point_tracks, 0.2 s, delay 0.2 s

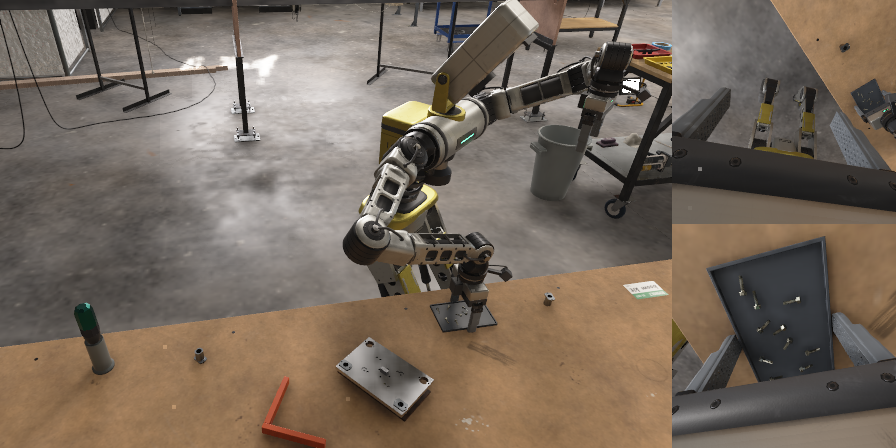R 330 229 1294, -2 82 57, 20 56 -81, 100. L 642 -216 1270, -1 83 56, -63 43 -65, 110. Base. Camera 925, 2 -82 -57
0: (469.8, 275.9, 1.226)
1: (453.0, 295.6, 1.342)
2: (471.7, 328.2, 1.245)
10: (602.0, 92.4, 1.202)
11: (579.3, 146.7, 1.227)
12: (594.4, 130.3, 1.312)
base: (0.000, 0.000, 0.000)

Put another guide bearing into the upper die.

0: (469.3, 275.7, 1.227)
1: (451.9, 294.3, 1.347)
2: (472.0, 329.3, 1.242)
10: (601.9, 92.2, 1.202)
11: (579.2, 146.6, 1.228)
12: (594.3, 130.2, 1.312)
